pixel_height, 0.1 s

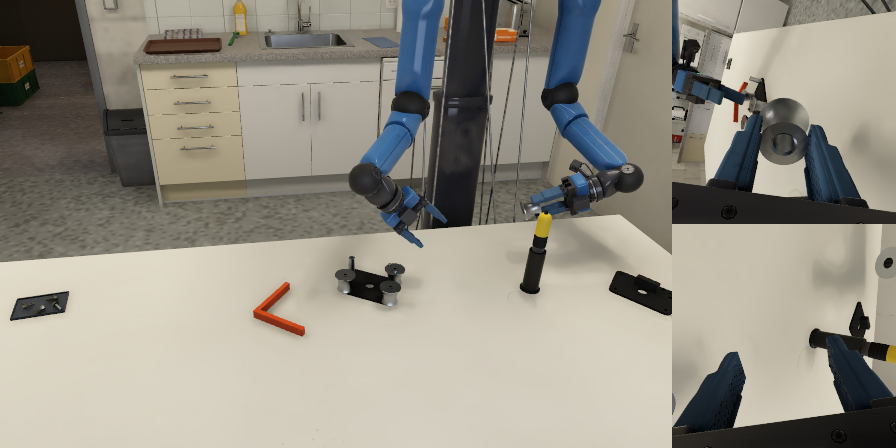R 231 668 1159, 73 67 14, 65 -74 17, 72. L 525 653 1258, -93 37 1, 37 91 21, 39. Base. Camera 802, 0 49 87, 100 -1 0

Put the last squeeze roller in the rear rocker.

R442224140504501483500 L533205155491497515462 B500500500
